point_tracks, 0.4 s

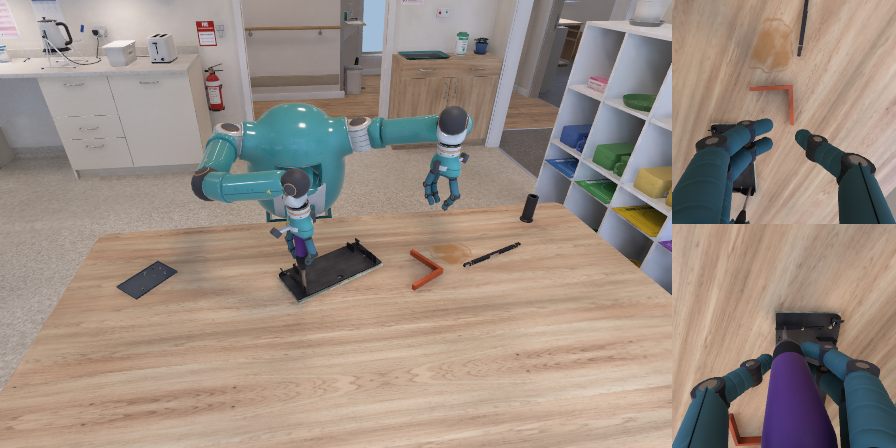R -89 91 1098, 4 81 58, -61 -44 65, 27, tips 0 -20 144, 12 26 147, -12 23 146. L 292 -62 1120, 0 84 55, 53 47 -71, 24, tips 0 21 145, 12 -20 147, -12 -20 147. Base. Camera 1586, 0 -84 -55
0: (298.8, 220.6, 1.028)
1: (307.6, 260.4, 1.082)
2: (297.9, 251.8, 1.113)
3: (0.000, -0.020, 0.144)
4: (0.012, 0.026, 0.147)
5: (-0.012, 0.023, 0.146)
10: (445.3, 161.6, 1.054)
11: (444.5, 204.2, 1.104)
12: (433.4, 197.6, 1.135)
13: (0.000, 0.021, 0.145)
14: (0.012, -0.020, 0.147)
15: (-0.012, -0.020, 0.147)
base: (0.000, 0.000, 0.000)

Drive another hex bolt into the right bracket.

0: (298.8, 221.5, 1.031)
1: (306.2, 260.2, 1.088)
2: (299.7, 254.5, 1.110)
3: (0.000, -0.017, 0.142)
4: (0.012, 0.021, 0.146)
5: (-0.012, 0.018, 0.145)
10: (445.4, 162.0, 1.054)
11: (444.6, 204.6, 1.104)
12: (433.4, 197.9, 1.135)
13: (0.000, 0.022, 0.145)
14: (0.012, -0.020, 0.146)
15: (-0.012, -0.021, 0.147)
